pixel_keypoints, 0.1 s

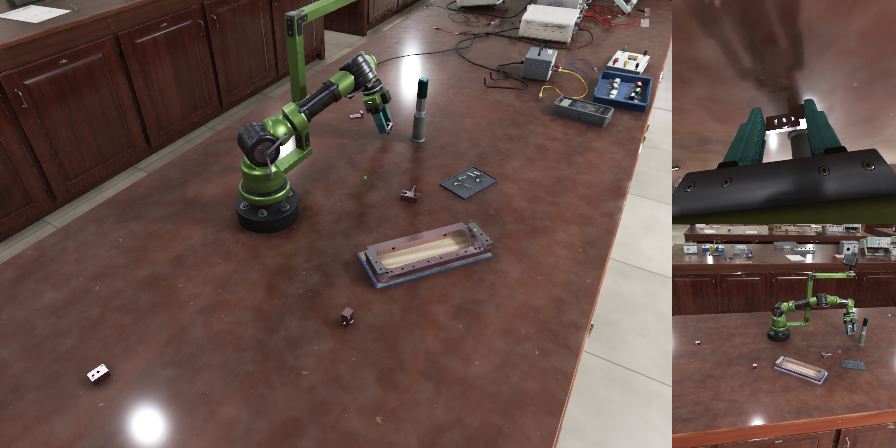R 165 -327 1615, 37 80 48, 35 -60 72, 45. Camera 1572, -2 -77 -63

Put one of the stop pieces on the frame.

R541298473549355476554345473
